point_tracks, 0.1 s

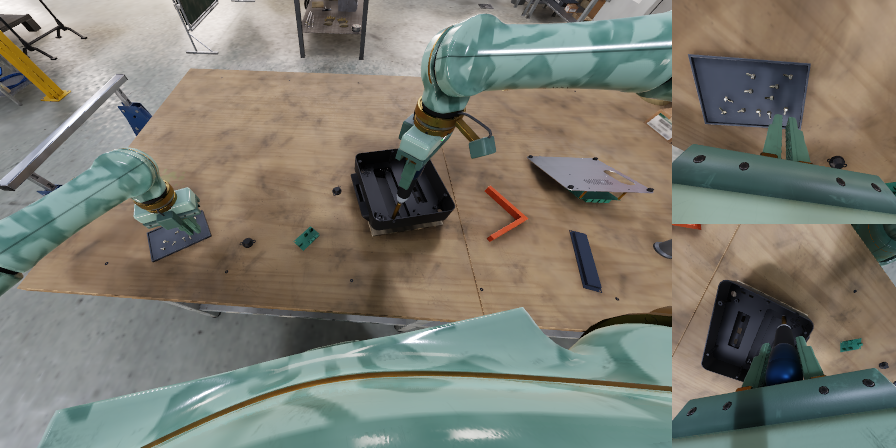R 154 -98 459, -1 51 86, -66 65 -39, 34. L -370 13 578, 0 51 86, 93 -31 19, 7. Base. Head -11 59. Camera 539, 0 -51 -86
0: (432.5, 123.2, 0.356)
1: (416.9, 168.1, 0.470)
2: (403.0, 183.0, 0.449)
10: (160.8, 200.4, 0.475)
11: (197.4, 226.3, 0.581)
12: (186.3, 229.7, 0.576)
base: (0.000, 0.000, 0.000)
head: (-0.191, 1.037)

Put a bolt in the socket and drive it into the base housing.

0: (431.9, 124.8, 0.358)
1: (412.3, 173.6, 0.465)
2: (407.1, 179.2, 0.457)
10: (160.8, 200.4, 0.475)
11: (197.6, 226.3, 0.581)
12: (186.0, 229.8, 0.576)
head: (-0.192, 1.034)
